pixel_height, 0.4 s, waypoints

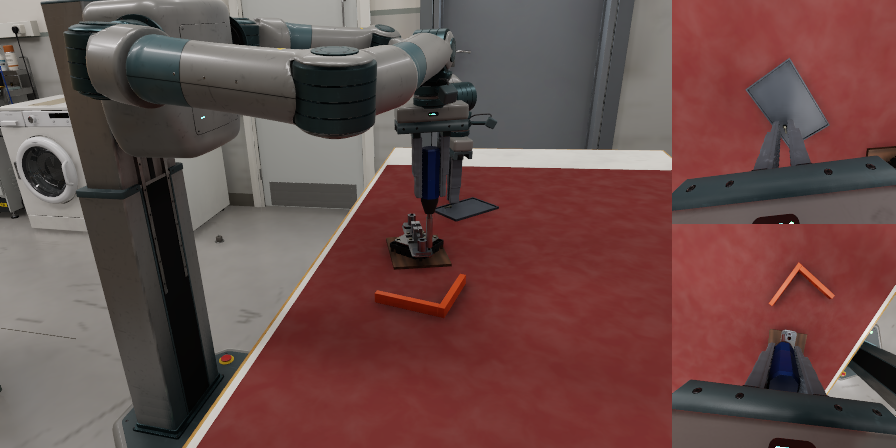R 165 320 933, 0 100 0, -100 0 -2, 34. L 284 455 1258, -2 100 -1, 7 0 -100, 14. Base. Camera 488, -2 38 93, 100 6 0

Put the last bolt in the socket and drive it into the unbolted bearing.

R429193161500500500490 L452201020500499497500 B500500500
